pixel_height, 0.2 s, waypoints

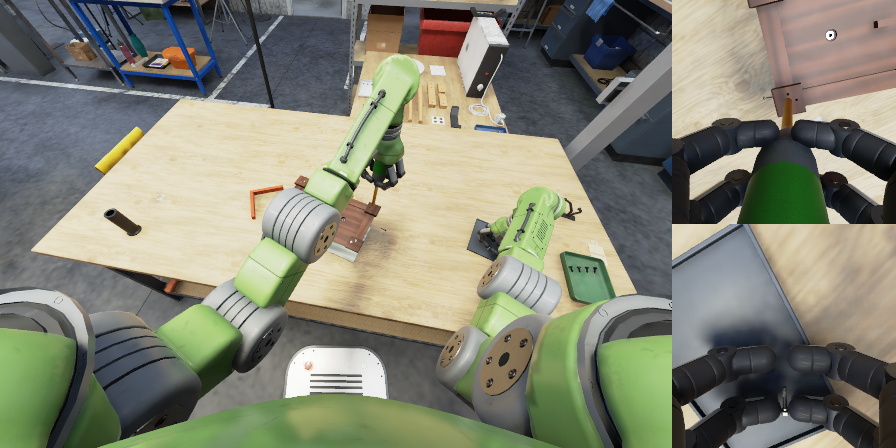R 539 728 379, 7 100 5, 54 0 -84, 6, tips 18 -12 129, 18 10 129, -18 10 129, -18 -10 129. L 114 470 444, 3 100 -1, -75 3 66, 6, tips 19 11 129, 18 -11 130, -18 -7 129, -18 10 129. Base. Camera 732, 0 84 54, 100 0 0

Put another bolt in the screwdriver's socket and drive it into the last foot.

R490246001500500500504t500498502i500503502m500503502r500497502 L378180263500500500494t499490493i500524476m500517488r500477482 B500500500
